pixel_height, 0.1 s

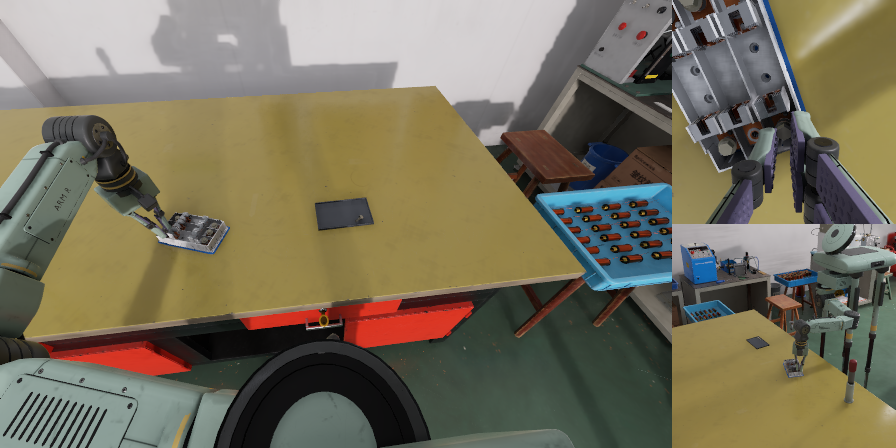R -423 497 400, 1 100 2, -55 2 -84, 9. Base. Camera 543, 0 77 63, 100 0 0

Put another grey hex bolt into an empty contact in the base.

R159225047500500499514
